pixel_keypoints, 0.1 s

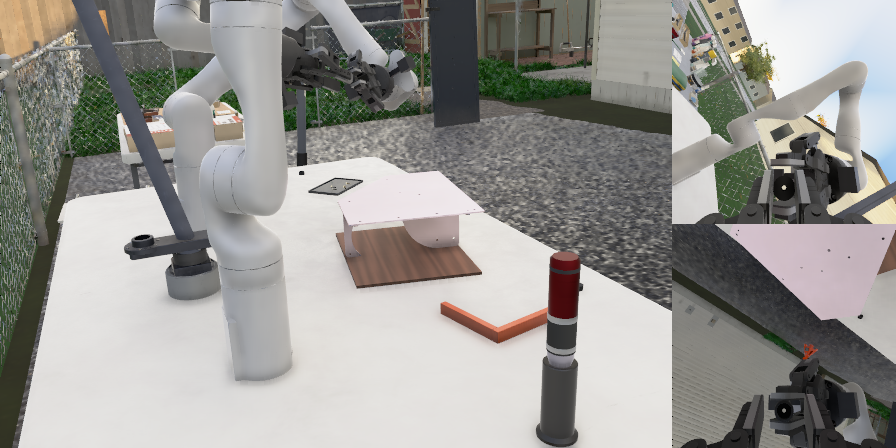R -3 -268 1233, 81 21 54, -58 26 77, 32. L 40 -278 1278, -33 13 -94, -39 -92 1, 16. Camera 510, -6 -95 -32

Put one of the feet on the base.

R446247505510272505494289505 L537289500518275500521289500
